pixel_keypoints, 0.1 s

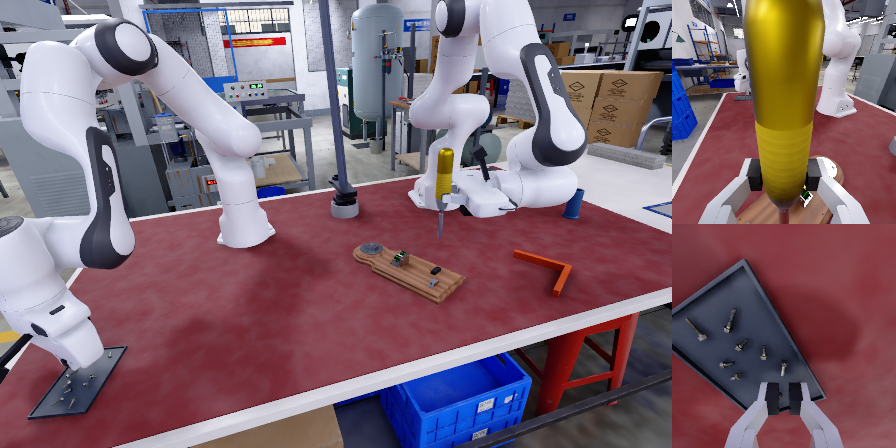R -504 259 642, 6 90 44, -91 -14 39, 8. L 250 -69 780, -100 6 1, -1 -44 90, 34. Camera 519, -6 -90 -44

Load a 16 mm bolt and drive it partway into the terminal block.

R209631501241709498231700504 L659449500605451481608456519
